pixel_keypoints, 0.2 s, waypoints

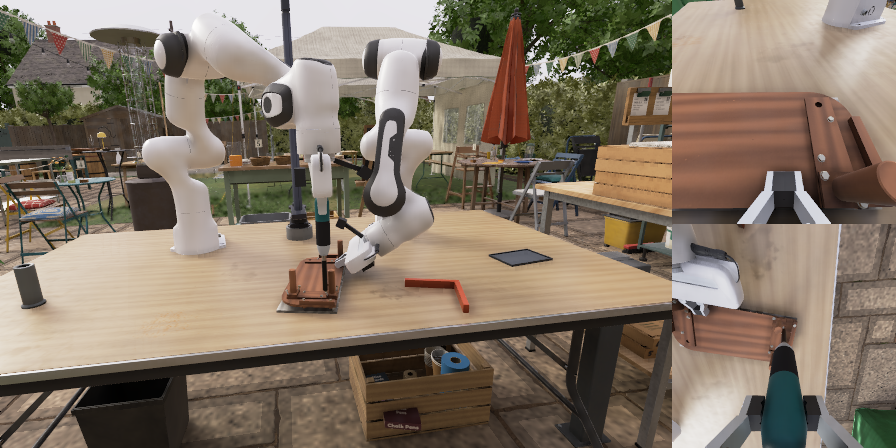R -30 -38 738, 4 97 25, 8 25 -97, 31. L 10 107 973, -83 51 22, 10 -25 96, 0. Camera 380, -3 -97 -25

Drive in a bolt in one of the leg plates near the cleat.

R482385501485469494486474507 L539527503503556507502562499
